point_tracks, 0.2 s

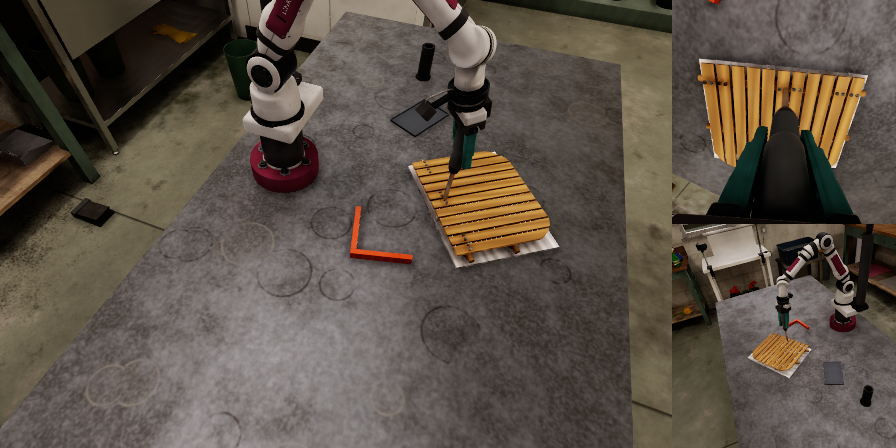R 258 -140 834, 18 57 80, -22 -77 60, 34. Camera 745, 0 -61 -79
0: (465.4, 108.2, 0.737)
1: (466.5, 163.8, 0.817)
2: (455.6, 146.0, 0.850)

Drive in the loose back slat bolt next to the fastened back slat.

0: (465.1, 109.6, 0.739)
1: (465.1, 163.2, 0.823)
2: (456.3, 148.6, 0.849)
